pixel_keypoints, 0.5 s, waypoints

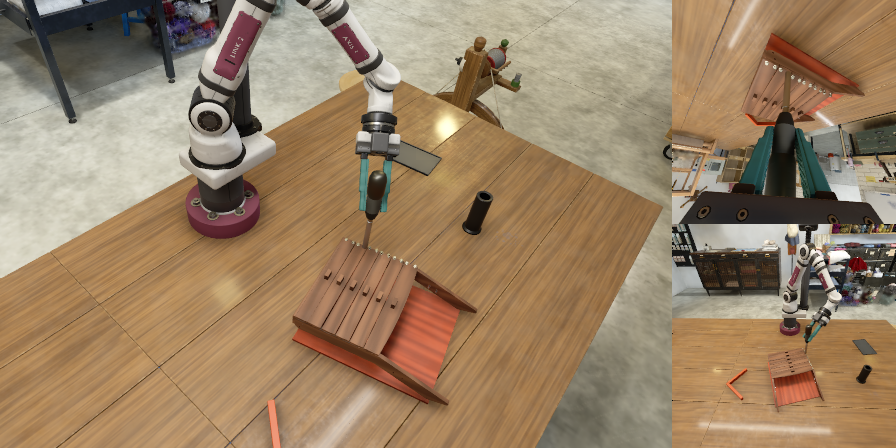R 72 -36 916, -7 100 1, 100 7 5, 29. Camera 829, 8 -69 -72

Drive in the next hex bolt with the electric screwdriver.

R539372524530461511540462510
